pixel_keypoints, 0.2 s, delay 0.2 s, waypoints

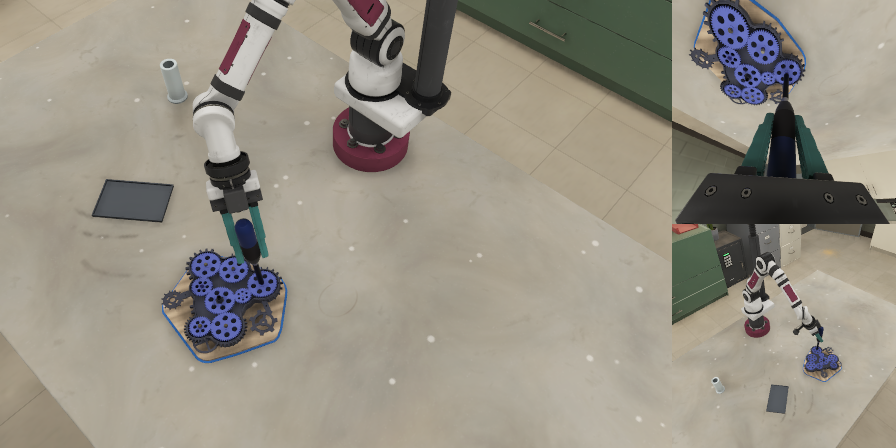R -142 48 1018, 16 86 48, 96 -24 10, 30. Camera 1024, 0 -57 -82

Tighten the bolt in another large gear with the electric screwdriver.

R405442505407541502431535503
